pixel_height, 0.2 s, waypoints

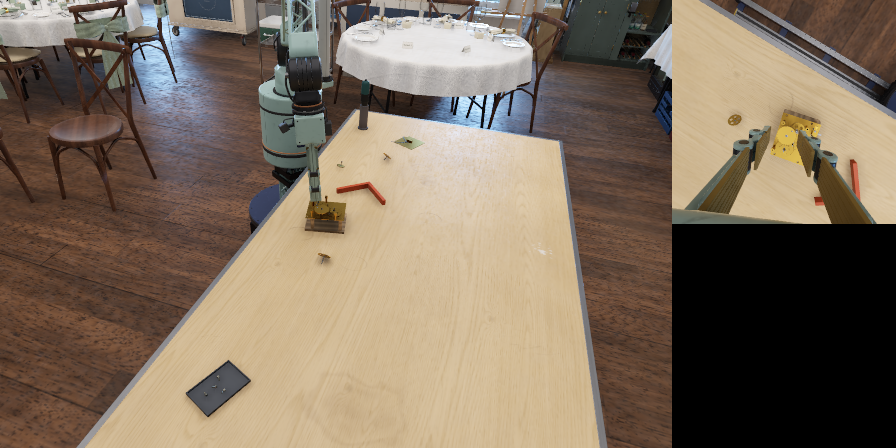R -46 722 1156, 8 99 -10, -7 10 99, 53. Base. Camera 867, 1 59 80, 100 -2 0

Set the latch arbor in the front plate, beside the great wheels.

R315189147496469505500 B500500500
